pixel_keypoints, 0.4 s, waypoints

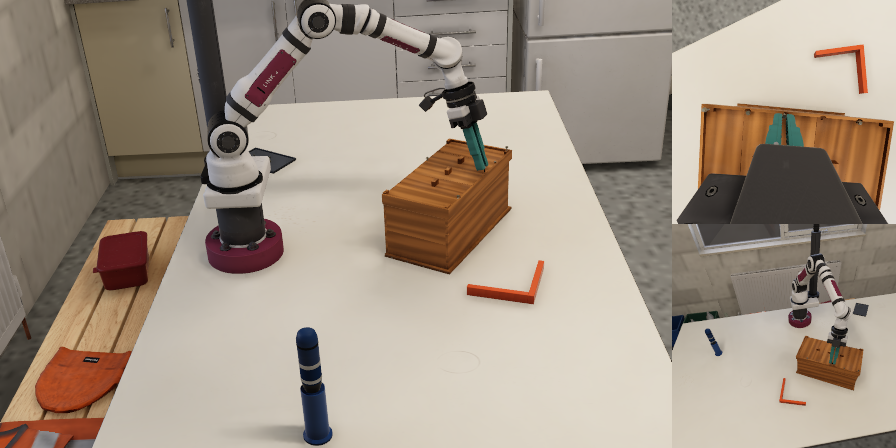R 310 -130 1811, 34 89 31, -55 45 -70, 6. Camera 975, -8 -87 -49

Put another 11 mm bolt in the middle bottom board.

R627333501645408499640413502
